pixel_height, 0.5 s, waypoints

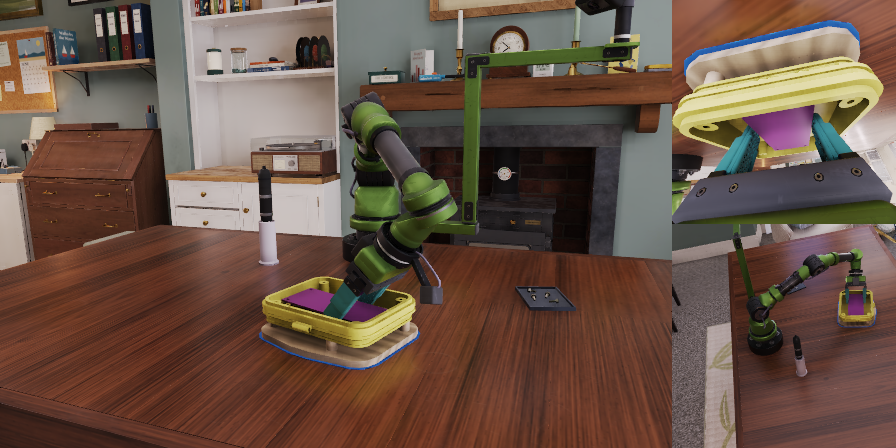R 16 291 788, -49 78 38, -62 0 -79, 72. Camera 343, 0 20 98, 100 2 0

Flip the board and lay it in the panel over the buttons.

R350306050500500499495
